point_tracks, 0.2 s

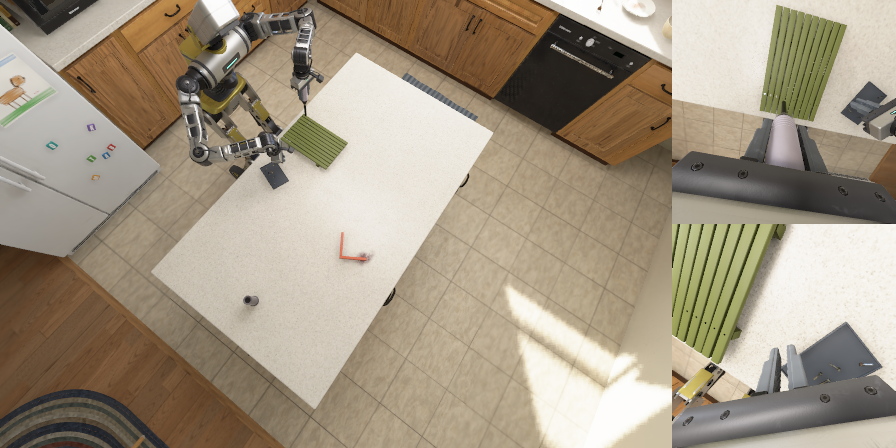R -275 -340 1447, 13 11 99, 10 99 -12, 10. L -148 -599 1301, -4 30 95, -59 76 -26, 34. Base. Camera 1364, 4 -30 -95
0: (273.8, 148.7, 1.328)
1: (281.6, 154.5, 1.448)
2: (282.1, 160.1, 1.445)
10: (301.3, 73.2, 1.187)
11: (299.5, 97.9, 1.294)
12: (306.8, 90.5, 1.308)
base: (0.000, 0.000, 0.000)

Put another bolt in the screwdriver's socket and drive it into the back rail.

0: (271.7, 152.6, 1.327)
1: (276.8, 160.1, 1.447)
2: (279.2, 165.0, 1.442)
10: (301.2, 73.0, 1.186)
11: (300.2, 97.0, 1.295)
12: (306.1, 91.0, 1.306)
